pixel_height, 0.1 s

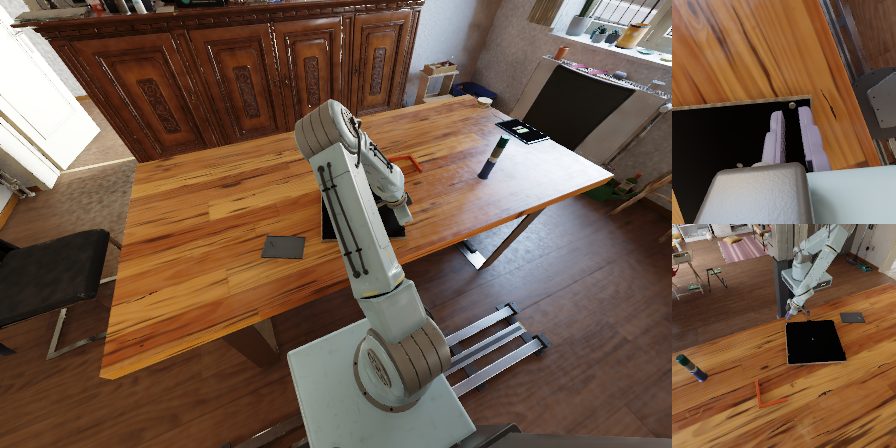R 243 645 577, 47 88 6, 14 0 -99, 15. Base. Camera 737, 0 77 64, 100 0 0

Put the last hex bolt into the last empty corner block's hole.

R403214092500500500500 B500514500
